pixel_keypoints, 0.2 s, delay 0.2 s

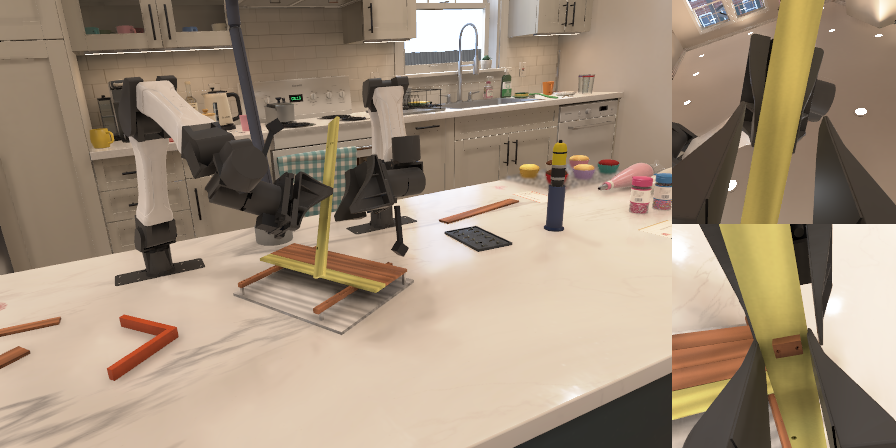R -24 -57 844, 85 24 46, 51 -26 -82, 31. L 21 -19 861, -82 15 -56, 51 -25 -82, 51. Camera 412, -7 -95 -30

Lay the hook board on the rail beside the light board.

R425424500480457495492446505 L551474491513479489493494490
